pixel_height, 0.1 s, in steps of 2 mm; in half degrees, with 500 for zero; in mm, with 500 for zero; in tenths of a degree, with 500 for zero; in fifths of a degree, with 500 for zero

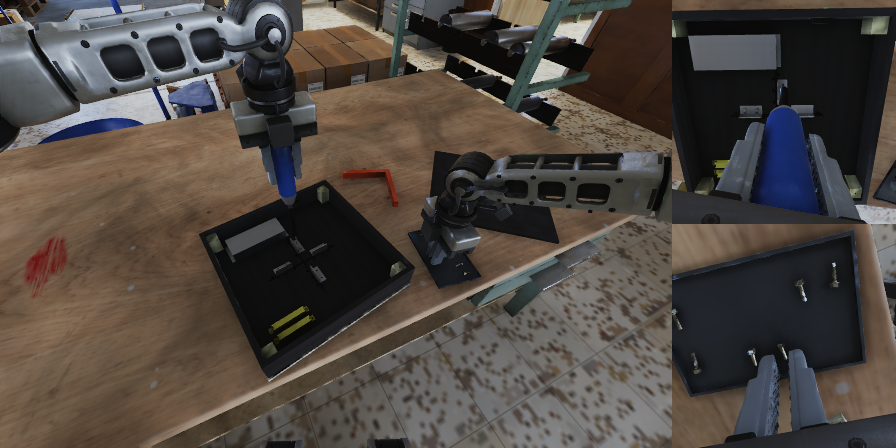R 206 484 344, 0 100 0, 26 0 -97, 10. L -87 298 381, 0 100 0, 94 0 35, 31. Base. Head -1 48. Camera 1268, 0 75 67, 100 0 0

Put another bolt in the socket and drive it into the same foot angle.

R433256389500500500501 L284176481500500500469 B500500500
